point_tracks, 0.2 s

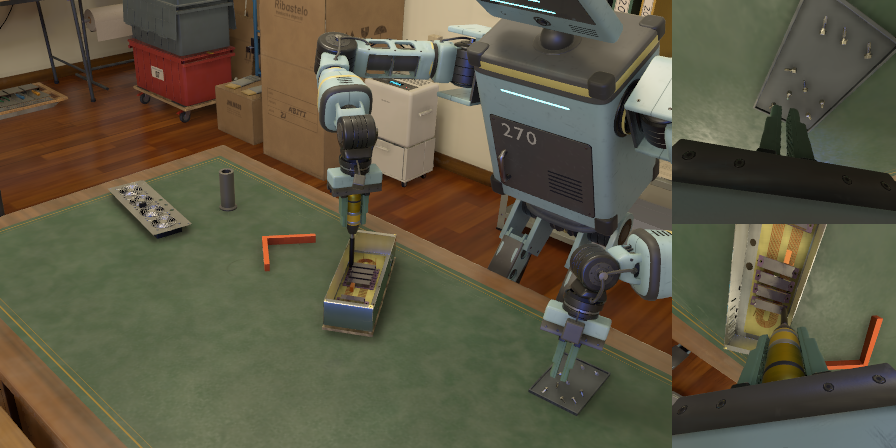R 38 -11 1629, -2 87 49, -95 13 -27, 33. L 411 271 1342, -20 94 28, 89 30 -35, 8. Base. Camera 918, 2 -88 -48
0: (353.9, 169.2, 1.570)
1: (363.3, 216.7, 1.636)
2: (340.8, 219.7, 1.621)
10: (578.6, 311.7, 1.308)
11: (566.8, 373.7, 1.337)
12: (551.5, 368.0, 1.347)
base: (0.000, 0.000, 0.000)

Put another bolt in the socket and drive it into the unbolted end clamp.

0: (354.0, 172.0, 1.574)
1: (356.4, 220.4, 1.635)
2: (347.7, 221.5, 1.629)
10: (578.5, 312.1, 1.308)
11: (569.5, 375.1, 1.335)
12: (548.8, 367.4, 1.348)
